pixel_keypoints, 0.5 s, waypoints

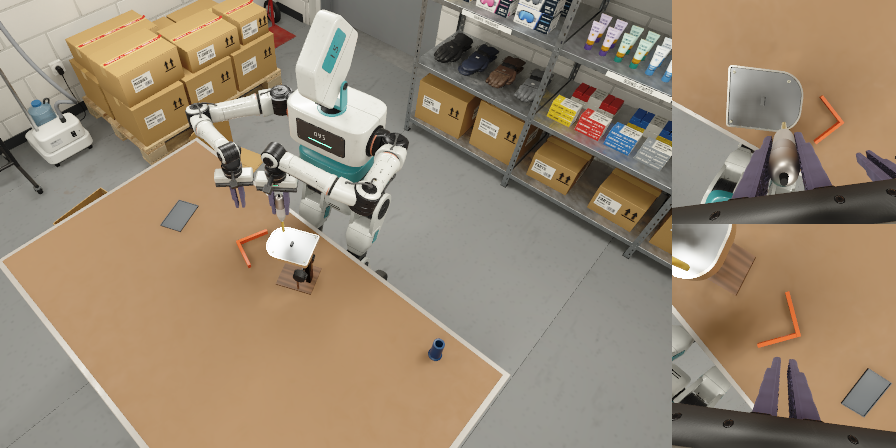R -353 -76 1819, 0 61 79, -100 5 -4, 12. L -188 -48 1676, 0 61 79, -100 -5 3, 33. Base. Camera 1615, 0 -61 -79

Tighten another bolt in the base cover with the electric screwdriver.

R399435500407468500402468500 L443434485440470486452471486
